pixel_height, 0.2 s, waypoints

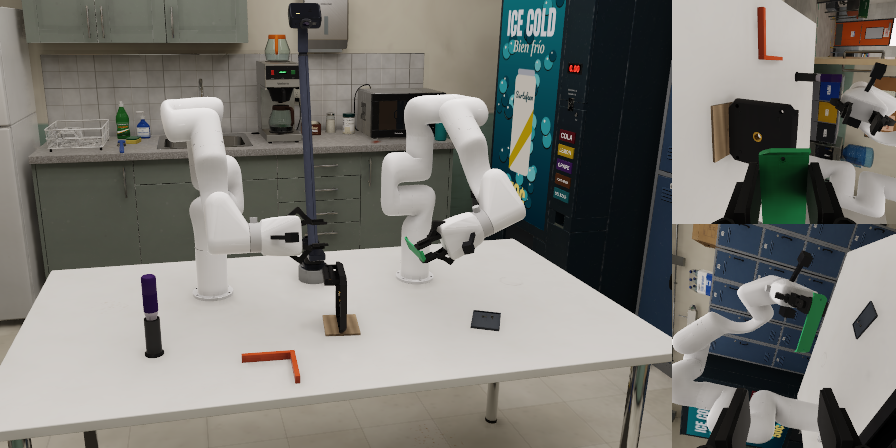R -44 501 1616, 98 0 22, 5 97 -25, 48. L 240 551 1636, -90 39 -20, -38 -92 -8, 32. Camera 785, 0 28 96, 100 0 0

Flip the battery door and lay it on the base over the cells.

R320233285500500500500 L393237275479504522490
